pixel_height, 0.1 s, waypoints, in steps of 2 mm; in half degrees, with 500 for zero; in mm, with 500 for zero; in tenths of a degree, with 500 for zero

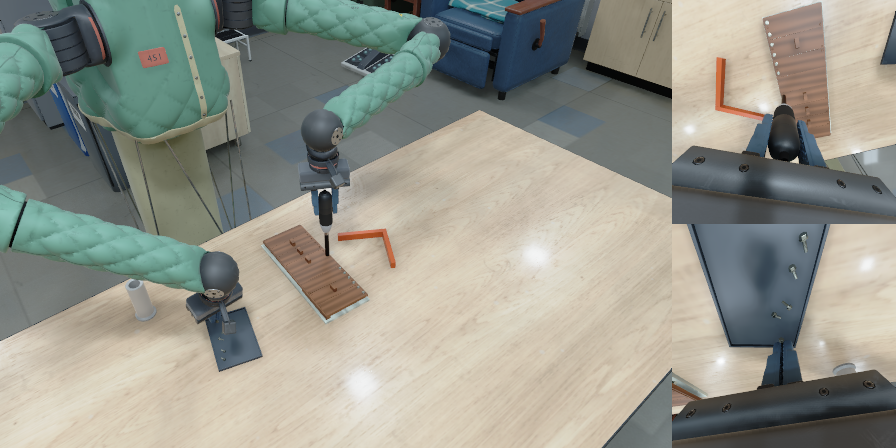R -298 905 749, -24 93 28, -76 0 -65, 2. L -43 758 947, 0 100 -1, -99 0 -14, 32. Base. Camera 1693, -2 65 76, 100 2 0

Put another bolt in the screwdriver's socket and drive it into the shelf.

R219305404498490488499 L328210468507500505468 B500500500
